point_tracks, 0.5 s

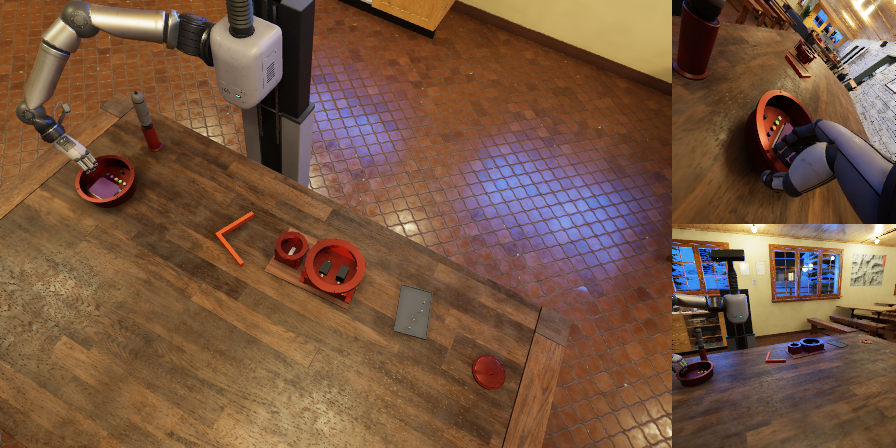R -765 -188 1323, -4 45 89, 82 53 -22, 30, tips 13 18 104, 18 60 105, 3 61 105, -10 61 102. Base. Camera 1168, 10 -51 -85
0: (68.1, 137.9, 1.216)
1: (82.4, 158.2, 1.328)
2: (93.6, 166.3, 1.317)
3: (0.013, 0.018, 0.104)
4: (0.018, 0.060, 0.105)
5: (0.003, 0.061, 0.105)
6: (-0.010, 0.061, 0.102)
base: (0.000, 0.000, 0.000)

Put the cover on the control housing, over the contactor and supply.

0: (71.0, 140.9, 1.229)
1: (84.8, 160.7, 1.341)
2: (96.0, 168.7, 1.330)
3: (0.012, 0.017, 0.104)
4: (0.018, 0.061, 0.105)
